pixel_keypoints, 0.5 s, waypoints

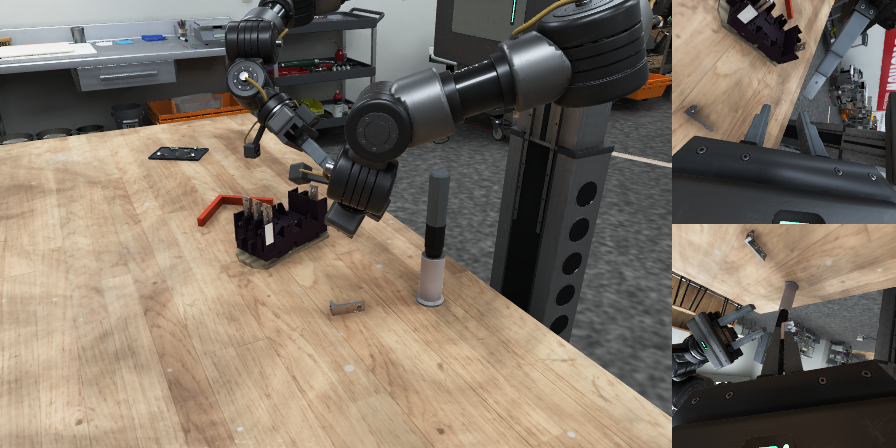R -7 -94 951, 69 71 -13, 20 -1 98, 4. L 29 -27 887, -1 13 99, 50 -86 12, 37. Base. Camera 540, -1 -90 -44

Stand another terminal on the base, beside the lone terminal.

R453289516480384554483381546 L514450523515499510510536489 B500500500
